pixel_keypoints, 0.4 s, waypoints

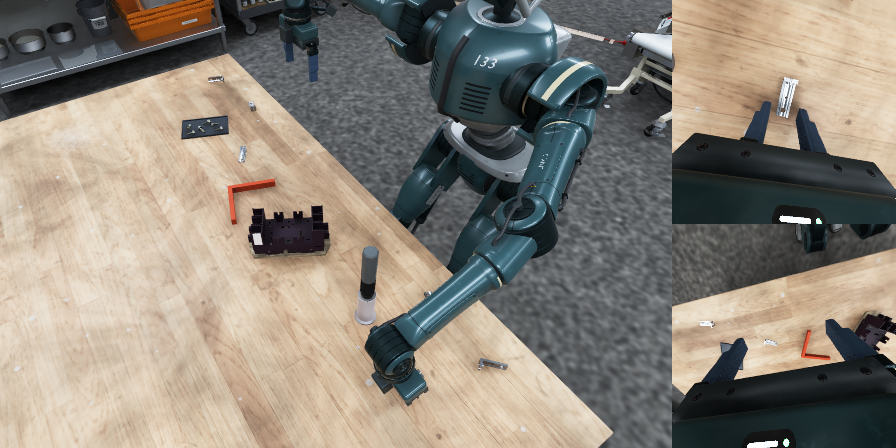R -90 -407 1177, 1 67 75, 55 62 -56, 110. L 131 309 884, 23 54 81, 54 63 -56, 36. Base. Camera 1654, 0 -67 -75

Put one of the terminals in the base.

R461195500452248500478281500 L558713513574756512557722511
